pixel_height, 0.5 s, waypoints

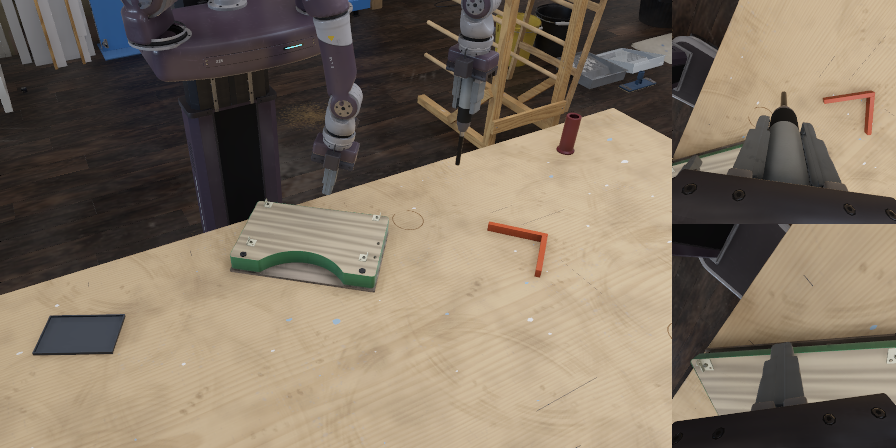R -24 810 1160, -18 98 2, 96 18 -20, 0. L 279 629 1215, -1 100 -1, 76 0 -65, 32. Base. Camera 899, 0 62 78, 100 1 0

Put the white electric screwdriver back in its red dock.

R327193064499501504500 L495081280502413500490 B500500500
